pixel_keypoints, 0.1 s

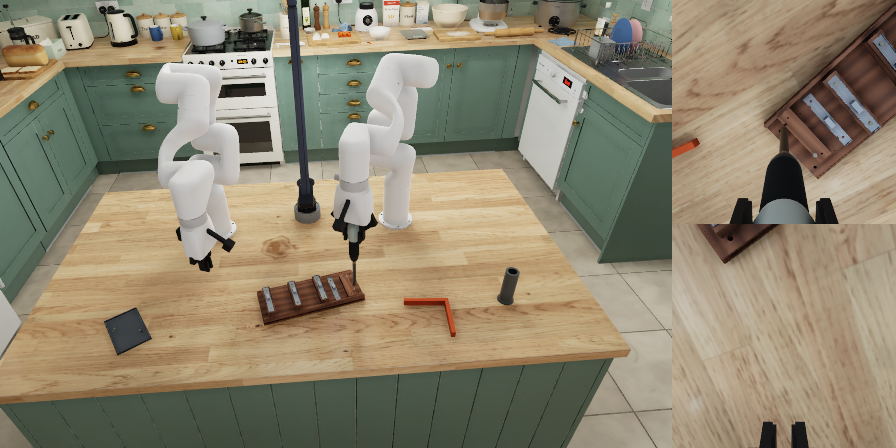R -377 111 1319, 3 81 59, -28 57 -77, 8. L 49 24 1263, 2 82 57, -90 -23 37, 34. Camera 1028, -3 -80 -60

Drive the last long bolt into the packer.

R360506500372550502366561497 L517456500514510495520512504
